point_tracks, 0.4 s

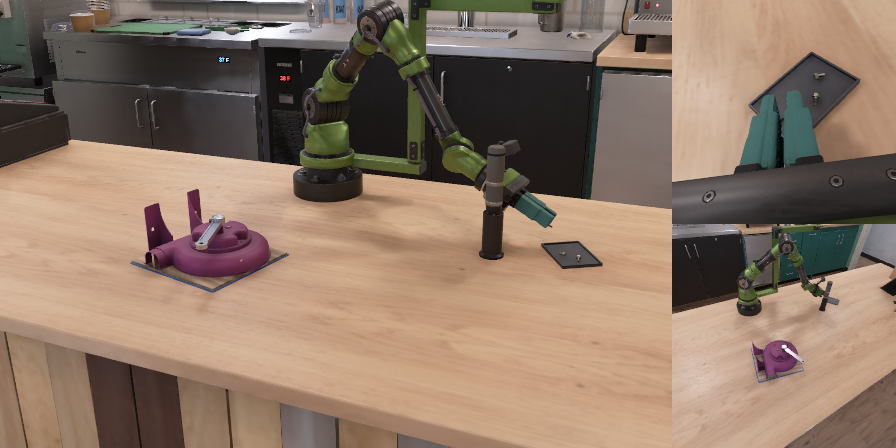R 414 -12 1557, 76 59 -28, -53 31 -79, 9. Camera 614, -2 -93 -36
0: (496.1, 181.5, 1.591)
1: (548.0, 214.5, 1.569)
2: (543.4, 218.9, 1.546)

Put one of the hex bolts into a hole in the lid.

0: (461.1, 151.1, 1.616)
1: (510.7, 184.7, 1.595)
2: (506.2, 187.8, 1.573)
